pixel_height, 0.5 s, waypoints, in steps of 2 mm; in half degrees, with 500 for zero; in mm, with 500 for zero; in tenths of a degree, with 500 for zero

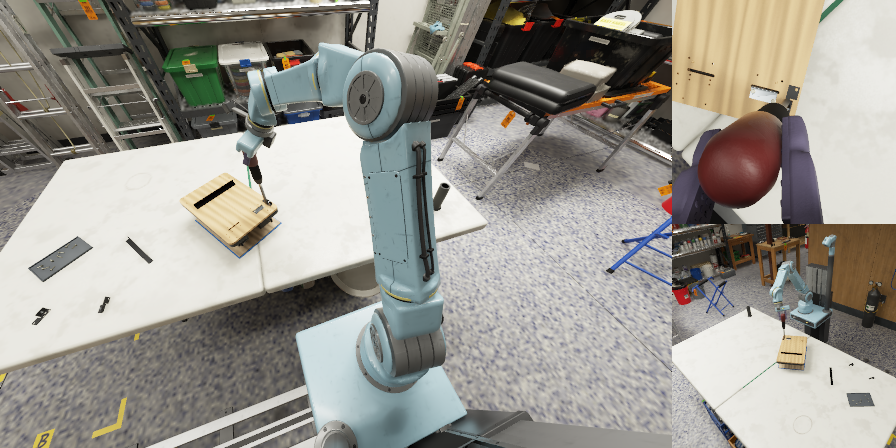R -239 379 562, -46 88 11, 22 0 97, 34. Base. Camera 673, 0 78 62, 100 0 0

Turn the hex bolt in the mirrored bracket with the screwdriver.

R251147155500500500492 B500500500
